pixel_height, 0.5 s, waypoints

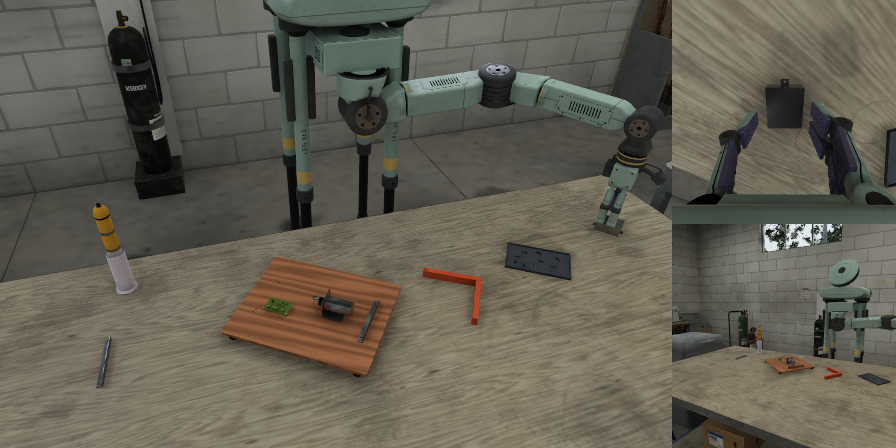R 700 730 1060, -1 100 0, -60 -1 -80, 66. Base. Camera 779, -1 58 81, 100 1 0

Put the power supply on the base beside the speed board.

R610219027500500499500 B500500500
